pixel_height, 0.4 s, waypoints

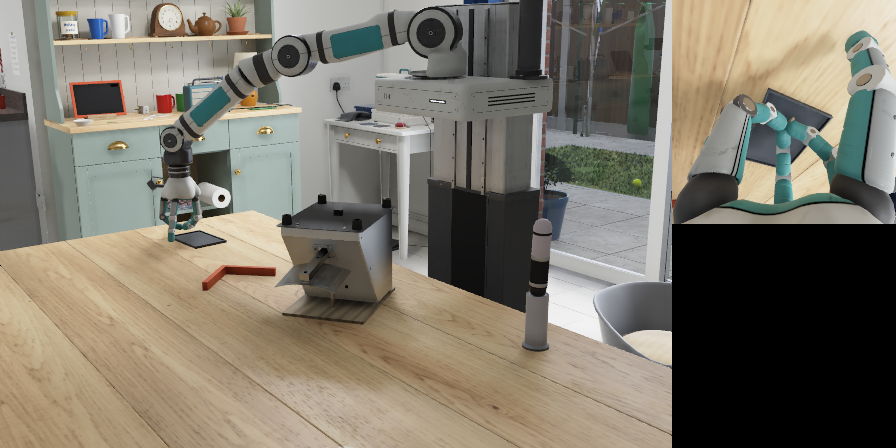R -432 546 2140, 0 100 0, 99 0 17, 1, tips 0 -9 132, 95 -31 141, 7 7 132, -5 6 132, -96 -31 142. Base. Camera 571, -1 24 97, 100 2 0

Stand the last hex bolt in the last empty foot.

R189218064500481500499t500502498i501499500m499497498r502500499l500500500 B500500500
